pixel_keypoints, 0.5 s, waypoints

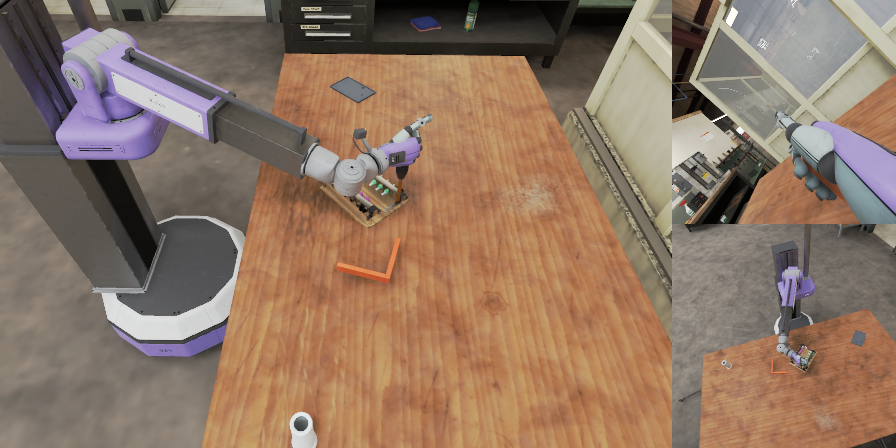R 183 -246 1097, 22 -73 65, 97 13 -19, 0, tips 65 95 80, 22 30 64, 5 29 66, -11 29 68, -28 37 72. Base. Camera 1655, 0 -66 -75

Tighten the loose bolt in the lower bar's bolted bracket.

R565398504567354504575355504t500501500i500502496m500502493r500501494l500499497 B500500500
